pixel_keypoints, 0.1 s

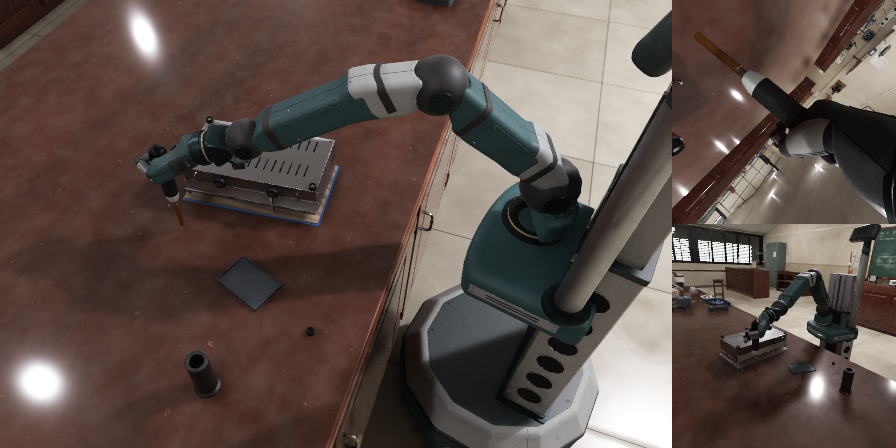R -384 -138 1094, -75 -35 55, -60 72 -36, 0, tips 36 65 101, 20 36 72, 6 35 70. Base. Camera 944, -1 -63 -78

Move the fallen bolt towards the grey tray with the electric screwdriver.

R337411507306379508299389508t497509494i502508482m501510484 B500500500
